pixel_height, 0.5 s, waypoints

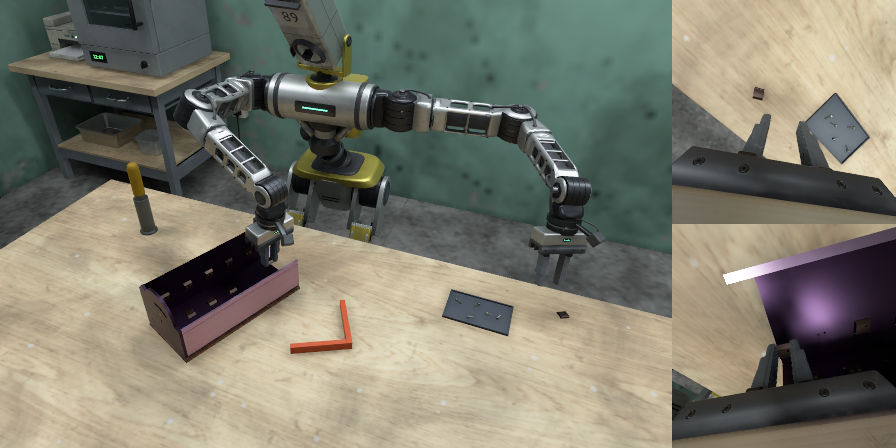R -162 774 950, -10 99 10, -70 0 -72, 18. L 483 735 831, -7 96 -25, -98 -12 -18, 37. Base. Camera 824, 0 58 82, 100 -1 0

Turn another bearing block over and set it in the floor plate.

R269258050500500500482 L566294053493504485500 B500500500
